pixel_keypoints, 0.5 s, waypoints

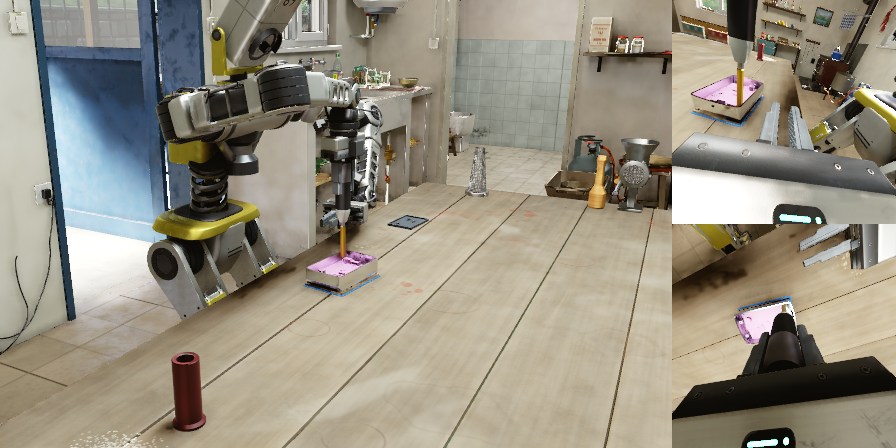R 17 -84 1510, 0 96 28, 59 -23 78, 36. L -20 -3 1643, -46 31 -83, -89 -13 44, 14. Base. Camera 553, 1 -96 -29

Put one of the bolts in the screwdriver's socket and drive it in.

R508364498501445502512440497 L512476500485495500497498500
